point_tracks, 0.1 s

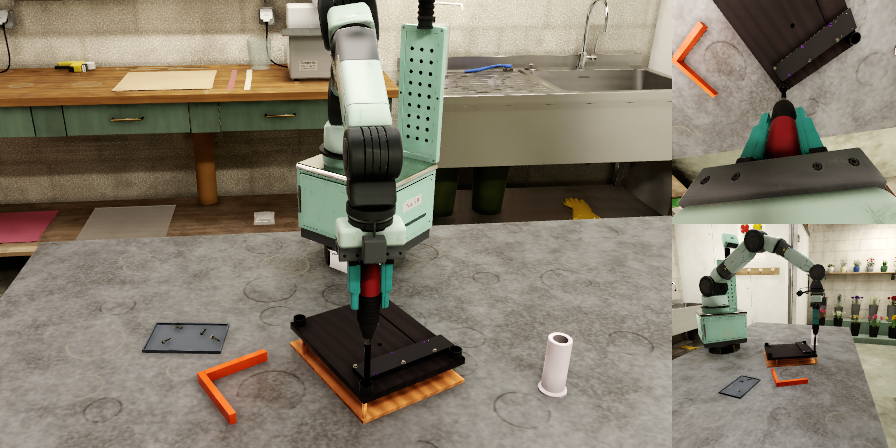R 49 110 965, 0 92 39, 99 -4 9, 34. Camera 712, 0 -92 -40
0: (369.5, 222.5, 0.918)
1: (350.0, 297.6, 0.963)
2: (385.7, 295.7, 0.968)

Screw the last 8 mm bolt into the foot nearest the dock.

0: (369.6, 218.0, 0.915)
1: (361.3, 292.9, 0.962)
2: (374.7, 292.2, 0.964)
